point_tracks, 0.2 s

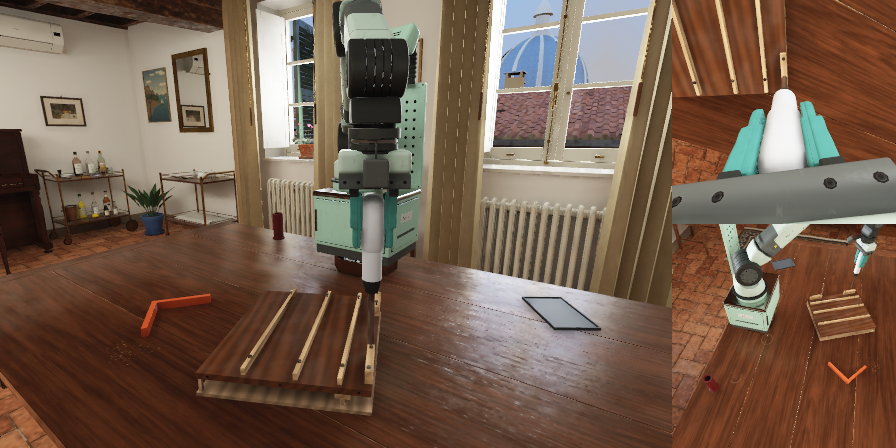R 52 19 520, 1 96 26, 100 0 -3, 34. Camera 406, -1 -97 -24
0: (373.0, 151.1, 0.488)
1: (352.5, 236.1, 0.520)
2: (390.2, 236.1, 0.519)

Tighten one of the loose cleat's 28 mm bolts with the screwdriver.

0: (375.1, 139.3, 0.524)
1: (366.9, 219.5, 0.556)
2: (380.0, 219.5, 0.555)
